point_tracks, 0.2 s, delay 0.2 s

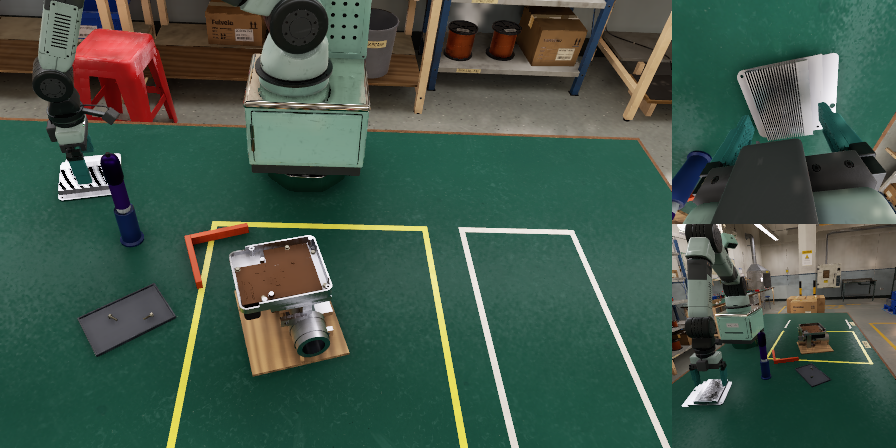R -558 -137 1265, -6 66 75, -23 -74 63, 94. Camera 869, 5 -72 -70
0: (68.2, 118.8, 1.175)
1: (83.0, 179.3, 1.229)
2: (85.2, 145.0, 1.301)

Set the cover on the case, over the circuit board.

0: (70.7, 125.9, 1.189)
1: (85.0, 185.5, 1.243)
2: (87.1, 151.1, 1.315)
